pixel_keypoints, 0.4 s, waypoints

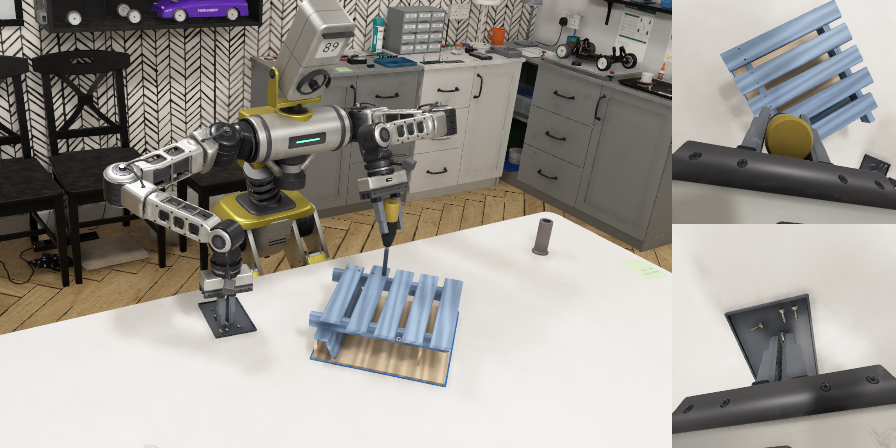R -252 214 1684, -7 90 43, -90 12 -41, 8. L 128 5 1704, 20 98 7, -81 20 -55, 36. Base. Camera 944, 7 -90 -42

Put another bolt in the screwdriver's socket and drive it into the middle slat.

R390572500393639500385641501 L544429501546508503561502499 B500500500
